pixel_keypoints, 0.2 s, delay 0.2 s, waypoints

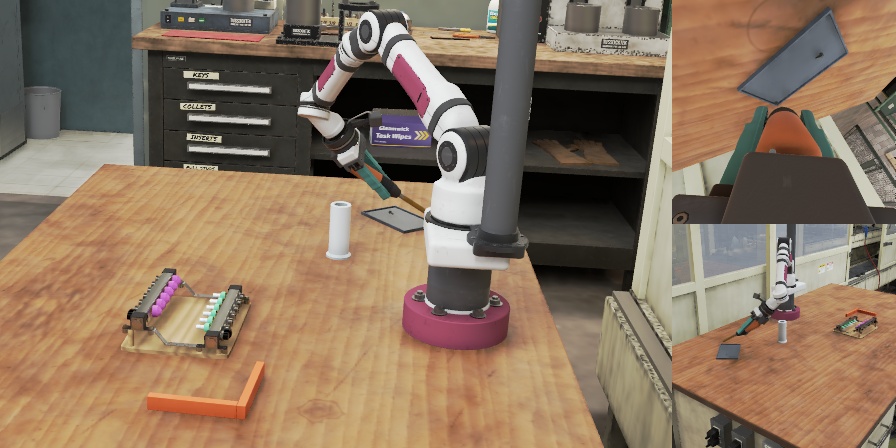R 99 -77 2035, 58 62 54, 7 -69 72, 32. Camera 652, 5 -95 -31

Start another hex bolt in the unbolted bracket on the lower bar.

R508407501544465506544455495
